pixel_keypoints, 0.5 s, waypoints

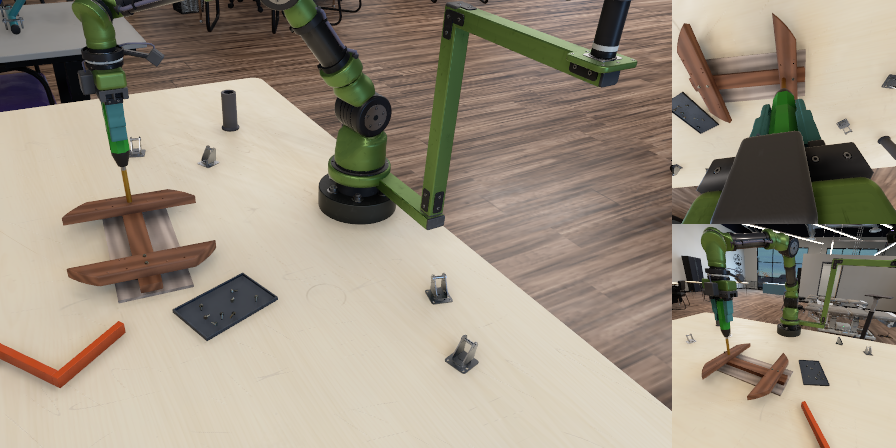R -410 -176 1134, -4 85 53, -48 -48 74, 33. Camera 674, 3 -84 -54

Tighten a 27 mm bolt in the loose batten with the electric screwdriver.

R271268502283364513280359492
